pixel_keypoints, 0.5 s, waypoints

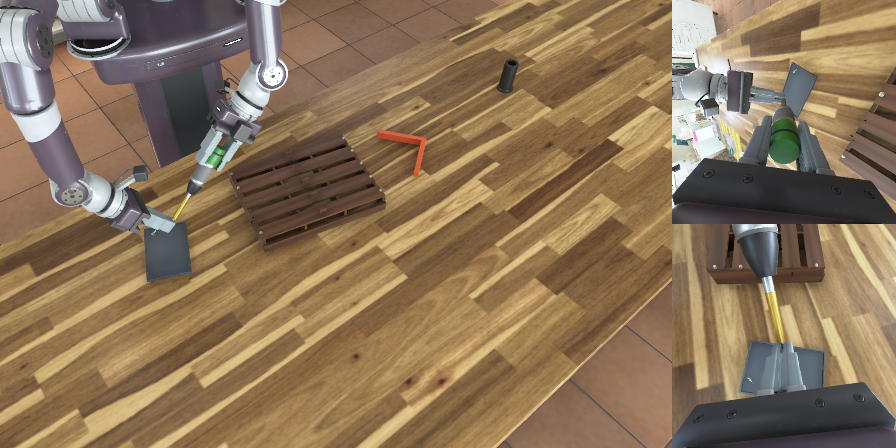R -366 -1 1203, 57 33 75, 52 57 -64, 2. L -262 -133 1167, -58 77 28, 65 23 73, 33. Base. Camera 1022, 1 -63 -77

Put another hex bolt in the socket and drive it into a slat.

R283469500330495498332501502 L403339502376410491368406512 B500500500
